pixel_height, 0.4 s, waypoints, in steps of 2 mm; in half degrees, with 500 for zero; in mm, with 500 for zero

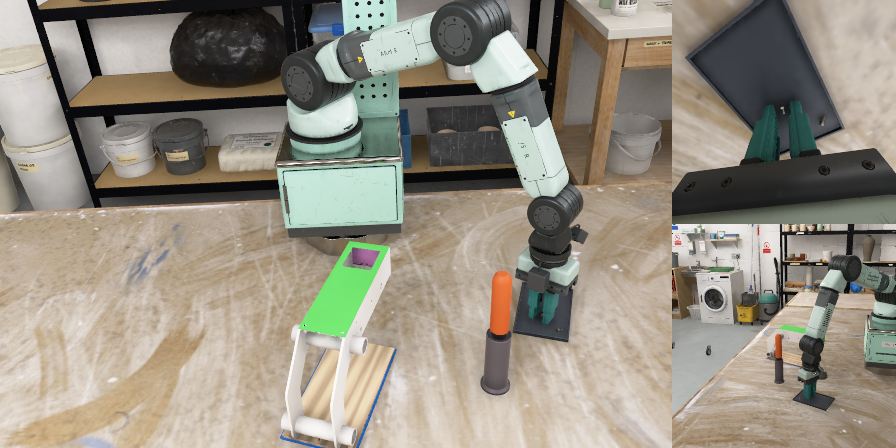R 318 804 915, -1 100 -1, 77 0 -64, 16. Camera 1579, -4 54 84, 100 8 0

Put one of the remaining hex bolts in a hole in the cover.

R541306394503491498508
